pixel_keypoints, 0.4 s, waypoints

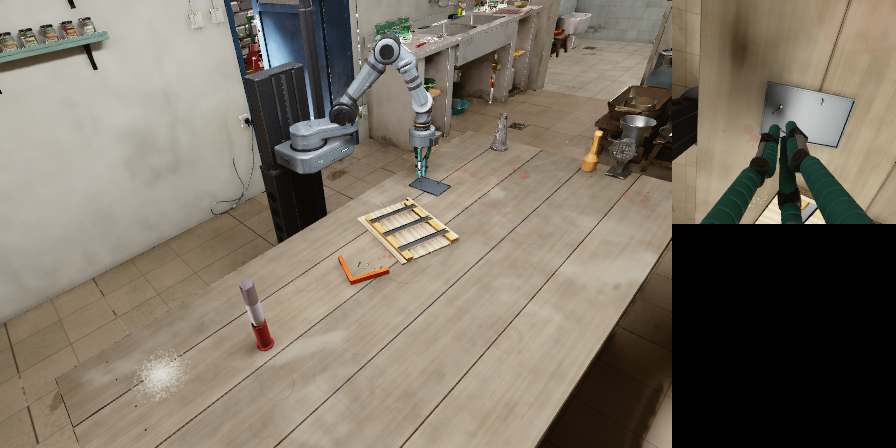R 356 -212 1675, 10 81 58, 98 -17 7, 11. Base. Camera 1657, -10 -81 -58

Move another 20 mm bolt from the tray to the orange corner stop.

R585381505581421506588419505
